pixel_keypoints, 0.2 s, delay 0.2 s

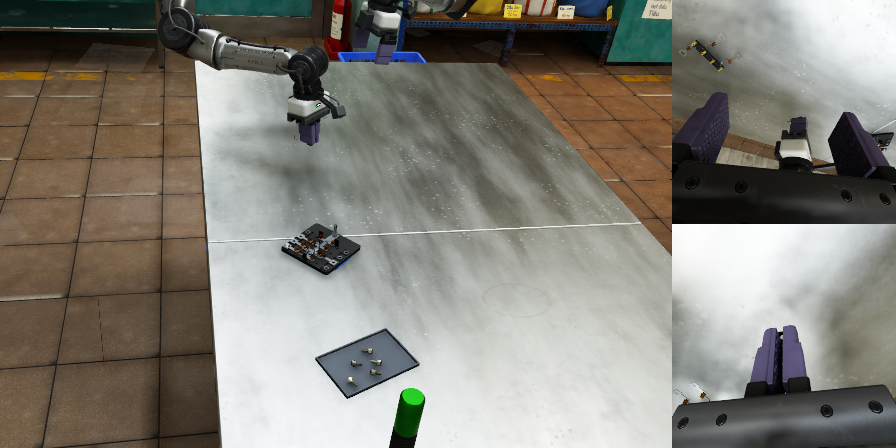R -62 -205 1648, 0 85 53, -59 43 -68, 4. L 84 -416 1686, -22 83 51, 48 55 -69, 94. Base. Camera 867, 9 -81 -58

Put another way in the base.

R472297498475367496470371499 L546167498546254498522228498 B583499500
